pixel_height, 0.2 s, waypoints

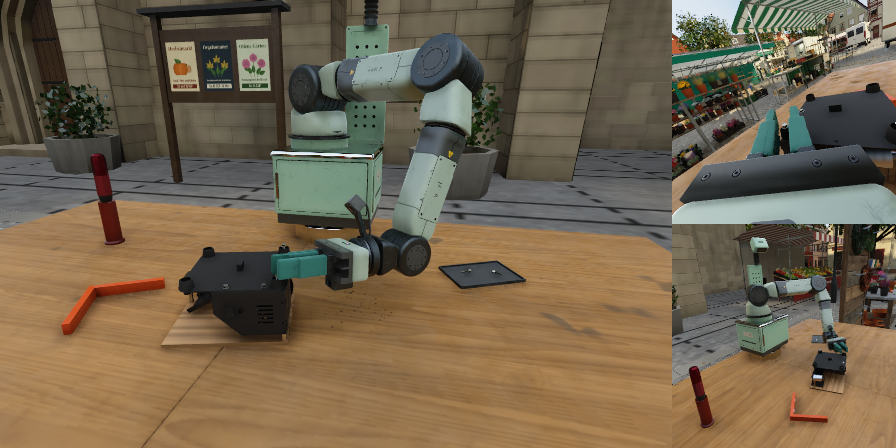R -79 230 483, -88 -9 -46, -47 12 88, 18. Camera 353, 0 32 95, 100 0 0

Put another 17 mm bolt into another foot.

R282256137500500500514
